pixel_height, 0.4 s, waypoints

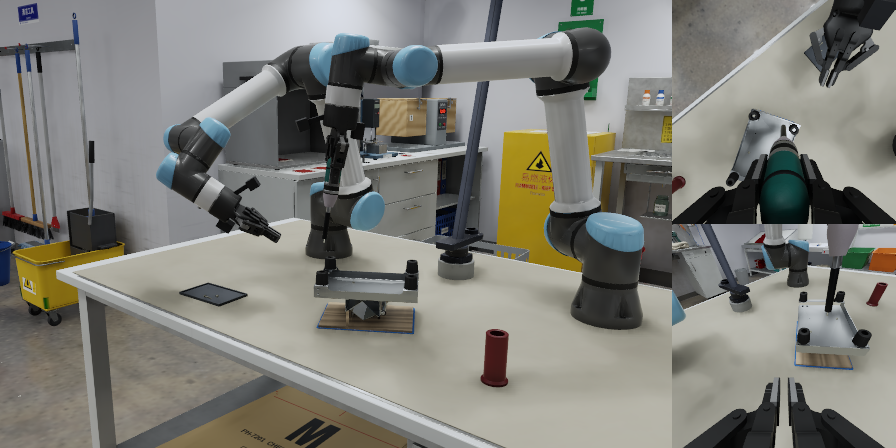R -157 333 1387, 83 55 1, -3 6 -100, 8. L -6 178 1310, -13 99 0, -19 -3 98, 35. Camera 503, 0 22 98, 100 0 0

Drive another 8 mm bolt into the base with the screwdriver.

R251234165511522524501 L344201274501500488491
